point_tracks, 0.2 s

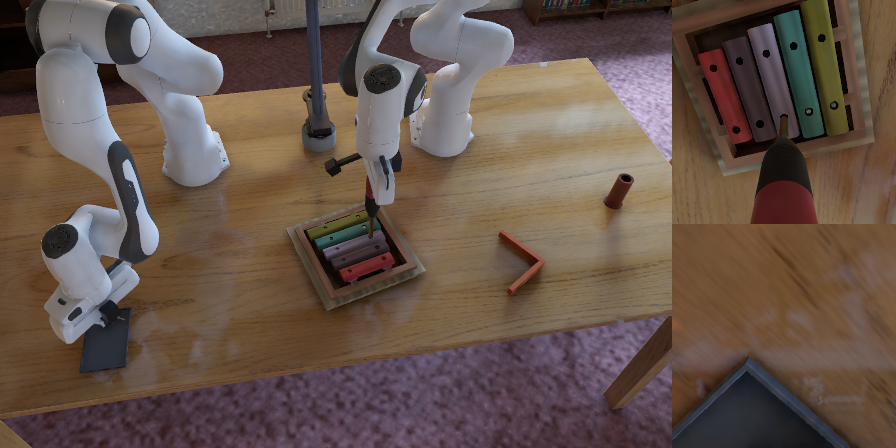R -516 209 1281, 0 64 77, 58 -63 52, 11. L 85 -89 1257, 0 64 77, -17 -76 63, 35. Camera 1137, 0 -64 -77
0: (87.7, 286.4, 1.189)
1: (100.3, 320.8, 1.273)
2: (111.0, 311.1, 1.289)
10: (376.3, 142.0, 1.165)
11: (370.7, 173.9, 1.275)
12: (375.9, 191.7, 1.240)

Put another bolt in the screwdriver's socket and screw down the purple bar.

0: (88.1, 287.1, 1.191)
1: (100.7, 321.5, 1.275)
2: (111.4, 311.8, 1.291)
10: (376.1, 143.4, 1.168)
11: (371.1, 176.7, 1.275)
12: (375.3, 191.3, 1.246)
